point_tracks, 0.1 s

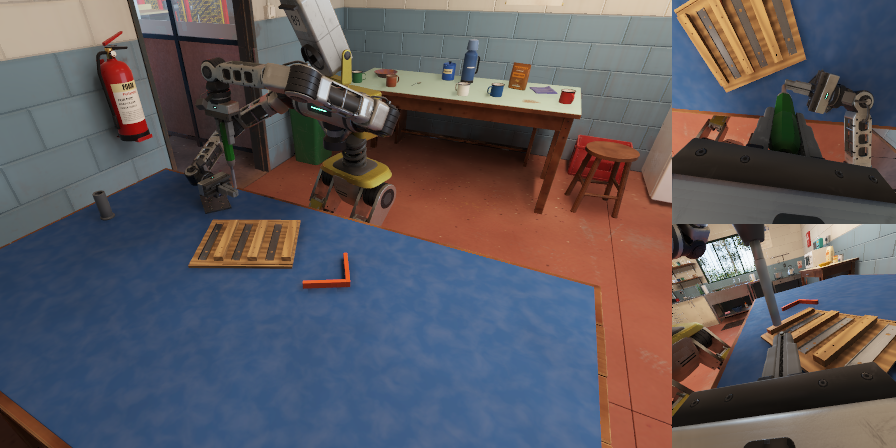R -357 -108 1333, 81 35 -46, -58 46 -67, 2. L -347 -271 1220, 1 84 55, -81 -31 49, 28. Base. Camera 734, -1 -84 -55
0: (209.8, 181.6, 1.388)
1: (235.0, 190.8, 1.340)
2: (230.2, 193.3, 1.326)
10: (219.4, 99.9, 1.154)
11: (221.1, 136.6, 1.232)
12: (231.1, 139.6, 1.208)
base: (0.000, 0.000, 0.000)

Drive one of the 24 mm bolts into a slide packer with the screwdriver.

0: (209.8, 181.6, 1.388)
1: (234.8, 190.9, 1.340)
2: (230.4, 193.2, 1.326)
10: (219.3, 99.5, 1.153)
11: (223.9, 137.1, 1.224)
12: (228.1, 138.3, 1.214)
